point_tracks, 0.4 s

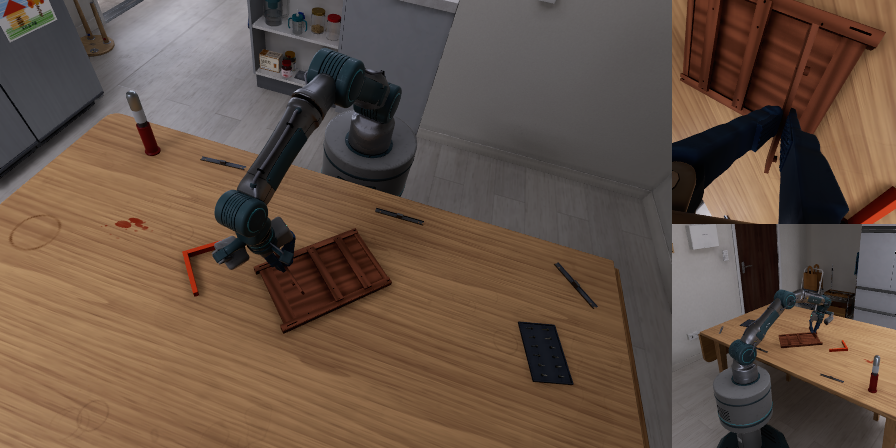R -133 99 935, 19 48 86, -81 57 -14, 4. Base. Camera 887, 9 -61 -79
0: (264.2, 241.8, 0.833)
1: (285.3, 260.2, 0.937)
2: (277.1, 265.9, 0.934)
base: (0.000, 0.000, 0.000)

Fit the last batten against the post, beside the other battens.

0: (276.5, 258.1, 0.849)
1: (296.2, 274.6, 0.953)
2: (289.3, 278.6, 0.952)
